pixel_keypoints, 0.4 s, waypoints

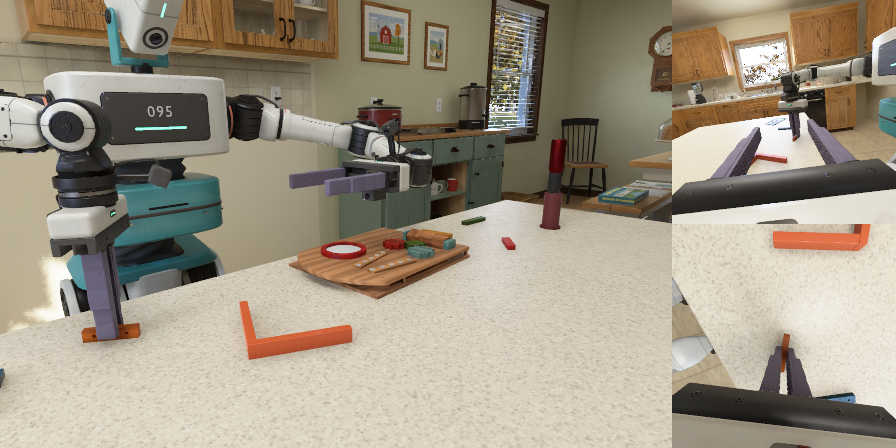R -300 135 568, 2 97 24, 17 24 -96, 10. L -37 -65 699, -76 17 -62, -65 -18 74, 85. Base. Camera 283, -2 -97 -25

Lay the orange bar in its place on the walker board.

R258490489276617481270627498 L529428500458434500497444500 B500500500
